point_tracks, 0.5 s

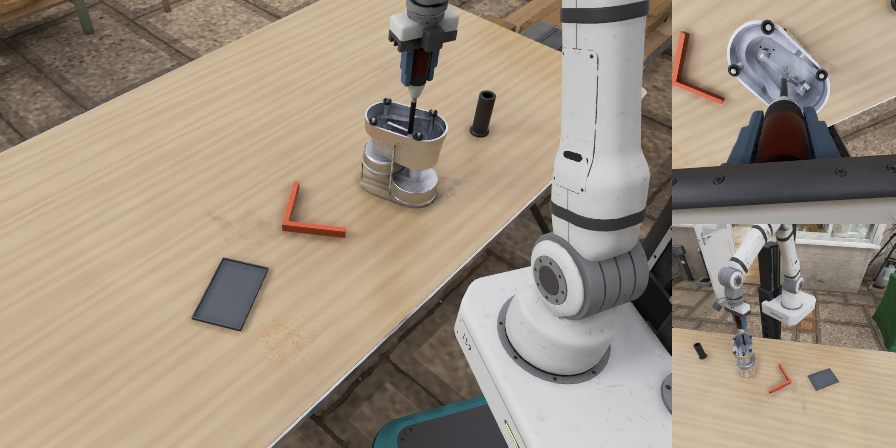R 151 -275 1097, -1 67 75, 93 -27 26, 37. Base. Camera 1679, 1 -67 -74
0: (424.3, 14.4, 1.008)
1: (402.7, 77.8, 1.090)
2: (430.0, 71.3, 1.105)
base: (0.000, 0.000, 0.000)

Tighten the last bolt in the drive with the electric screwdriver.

0: (424.4, 13.8, 1.007)
1: (411.6, 75.2, 1.094)
2: (421.4, 72.9, 1.099)
